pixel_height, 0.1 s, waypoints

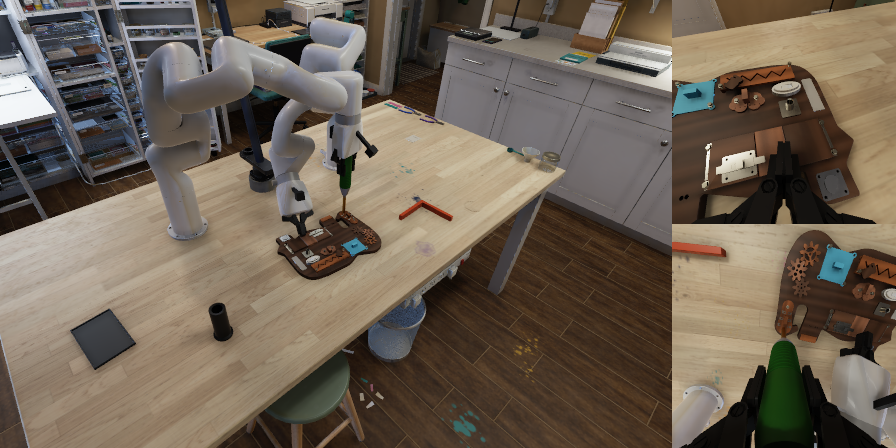R 46 621 1055, 0 100 -1, -65 -1 -76, 37. L -90 780 931, 29 63 -72, -92 -1 -38, 0. Camera 826, 2 63 78, 100 -2 0

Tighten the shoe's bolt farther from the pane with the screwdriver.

R345165201502500500463 L301230037502501500501
